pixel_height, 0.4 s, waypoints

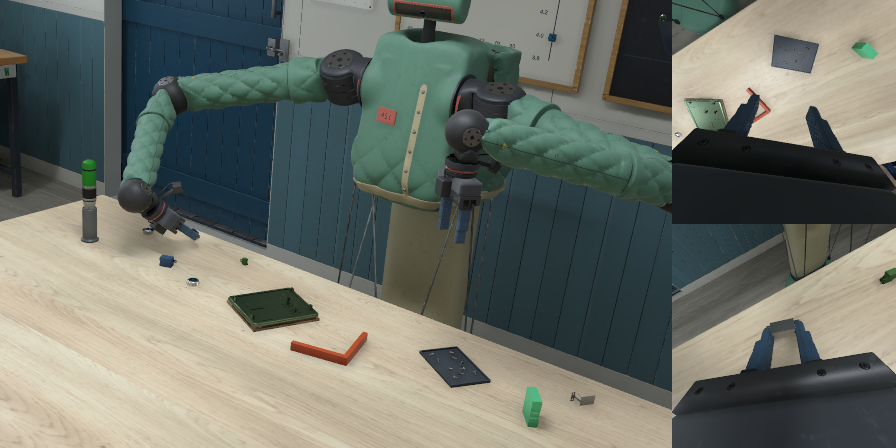R -322 859 2132, 62 62 48, 60 1 -80, 31. L 294 586 1592, 0 100 1, 31 1 -95, 66. Base. Camera 898, 3 35 94, 100 -9 0

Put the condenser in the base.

R211238054480501536496 L475266256500559500465
